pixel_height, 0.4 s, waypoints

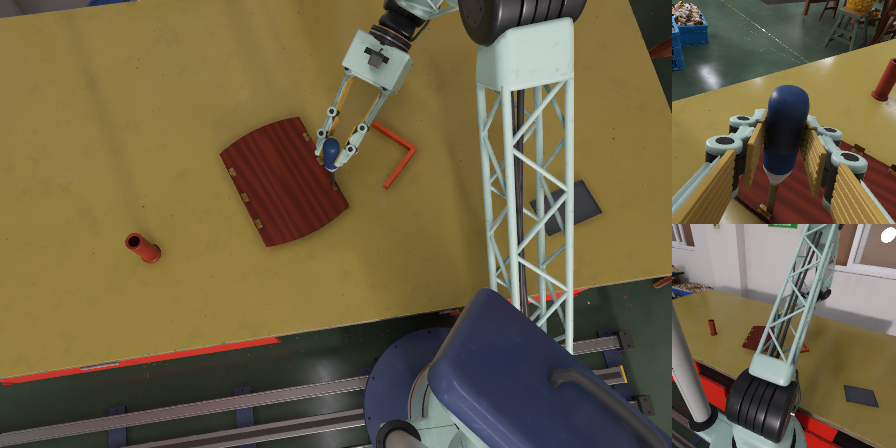R -12 1035 487, -46 48 -75, -85 0 52, 35. Base. Camera 1235, -1 95 30, 100 1 0

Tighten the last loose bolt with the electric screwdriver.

R332149201500500500491 B500500500
